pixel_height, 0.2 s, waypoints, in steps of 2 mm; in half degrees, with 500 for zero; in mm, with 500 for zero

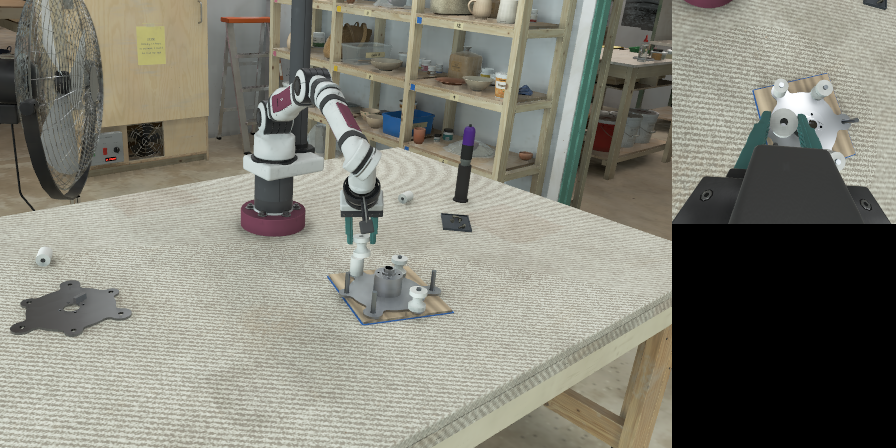R 82 526 1238, 7 84 54, 100 -7 -2, 35. Camera 1419, 2 37 93, 100 -6 0

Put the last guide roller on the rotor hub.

R352245439509507506491
